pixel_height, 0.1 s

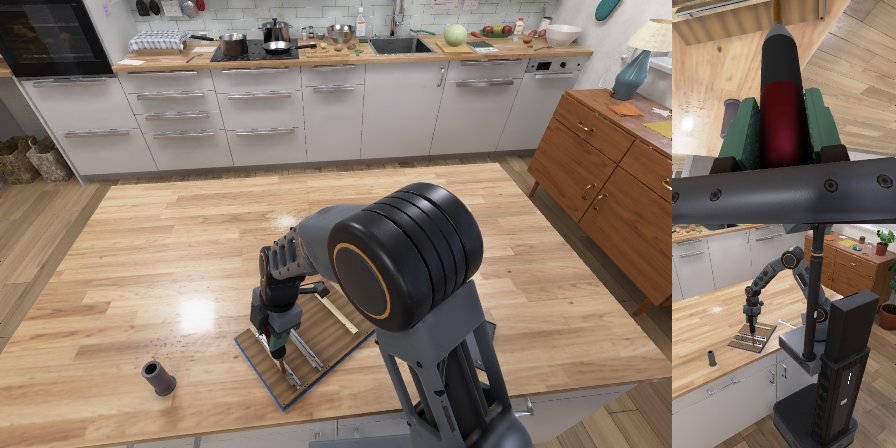R -130 623 339, -20 97 -17, 66 0 -75, 35. Base. Camera 829, 0 68 73, 100 0 0

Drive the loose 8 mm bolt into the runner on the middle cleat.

R272333208500500500465 B500500500
